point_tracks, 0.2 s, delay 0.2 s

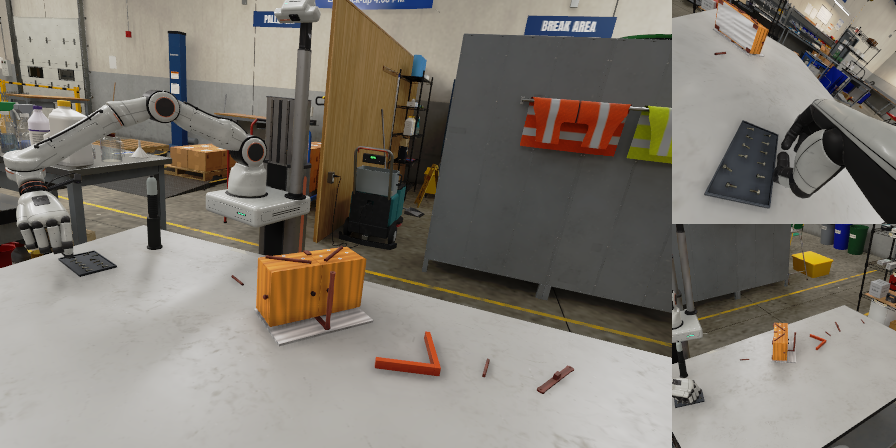R -740 95 1049, 10 96 25, 68 12 -73, 0, tips 25 53 154, 26 81 157, 9 61 105, -14 57 94, -30 56 85. Base. Camera 503, 10 -95 -30
0: (53.8, 215.1, 1.019)
1: (65.5, 256.7, 1.056)
2: (66.7, 258.0, 1.042)
3: (0.025, 0.053, 0.154)
4: (0.026, 0.081, 0.157)
5: (0.009, 0.061, 0.105)
6: (-0.014, 0.057, 0.094)
7: (-0.030, 0.056, 0.085)
base: (0.000, 0.000, 0.000)

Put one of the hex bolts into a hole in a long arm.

0: (65.3, 220.5, 1.035)
1: (79.2, 256.9, 1.095)
2: (82.3, 258.9, 1.084)
